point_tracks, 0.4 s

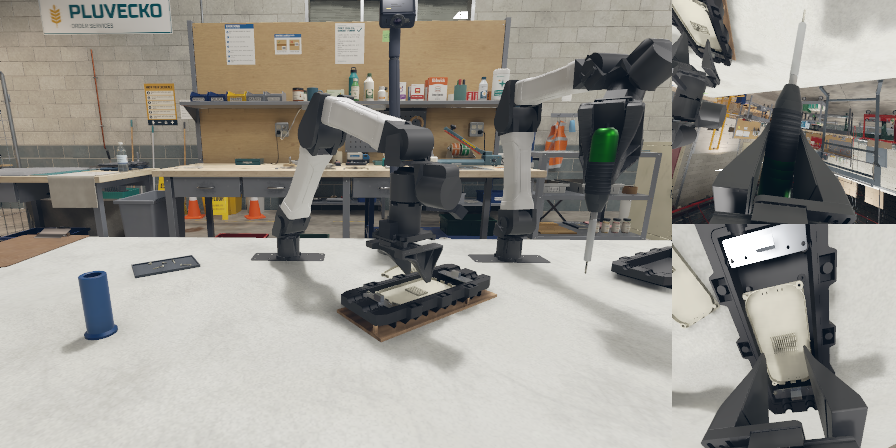R 158 94 702, -1 97 23, 57 19 -80, 48. L 435 -78 600, -57 68 -45, 72 15 -68, 35. Camera 312, 0 -98 -22
0: (420.8, 210.7, 0.675)
1: (404.2, 266.6, 0.730)
2: (430.9, 277.1, 0.675)
10: (614.8, 134.2, 0.654)
11: (619.4, 176.7, 0.581)
12: (578.8, 174.8, 0.619)

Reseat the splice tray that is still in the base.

0: (420.9, 210.6, 0.675)
1: (404.7, 266.7, 0.729)
2: (430.4, 276.9, 0.676)
10: (614.9, 134.2, 0.654)
11: (615.4, 176.6, 0.584)
12: (582.4, 175.0, 0.615)
